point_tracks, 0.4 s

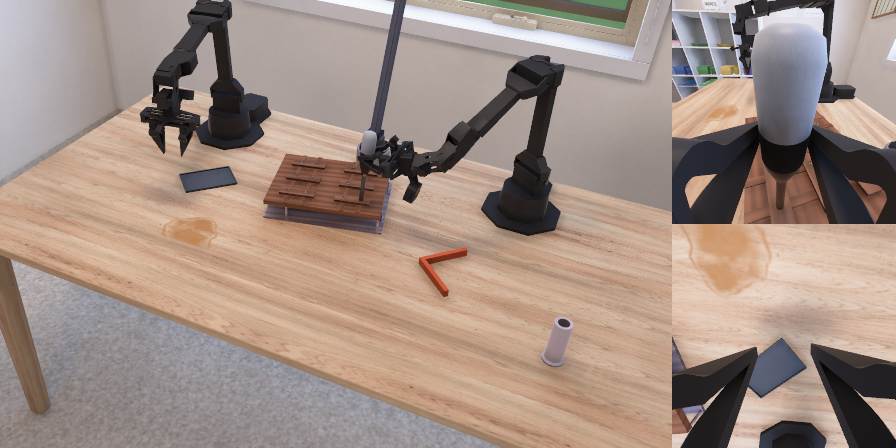R -427 -195 1812, -5 81 59, -97 -18 17, 48. L 74 -170 1745, -88 -11 47, 46 -47 75, 36. Camera 1085, 4 -81 -59
0: (167.9, 107.5, 1.741)
1: (184.5, 151.0, 1.806)
2: (160.4, 146.8, 1.817)
10: (408.3, 158.5, 1.689)
11: (369.0, 151.2, 1.766)
12: (359.5, 160.1, 1.724)

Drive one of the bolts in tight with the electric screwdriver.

0: (168.0, 107.6, 1.741)
1: (184.6, 151.0, 1.806)
2: (160.5, 146.8, 1.818)
10: (408.2, 158.4, 1.689)
11: (368.1, 151.9, 1.762)
12: (360.3, 159.2, 1.727)
